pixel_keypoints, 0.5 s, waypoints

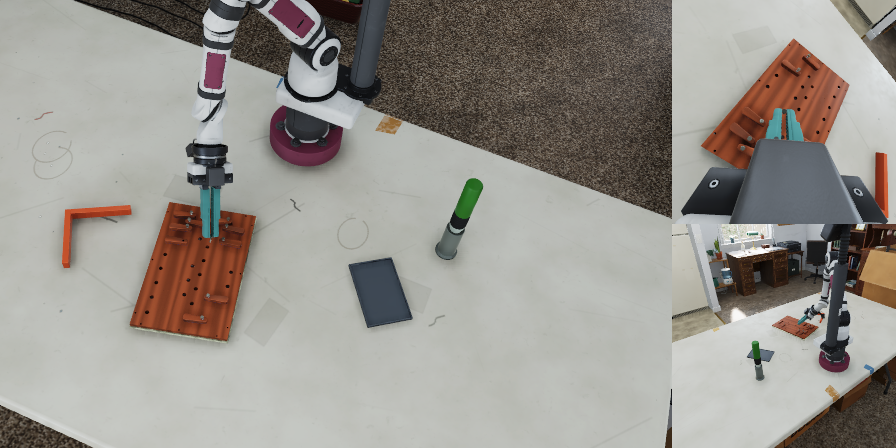R -251 14 1404, -4 97 24, -87 9 -48, 6. Camera 1255, 11 -57 -82

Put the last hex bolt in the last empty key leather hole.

R359418502356503503345500512
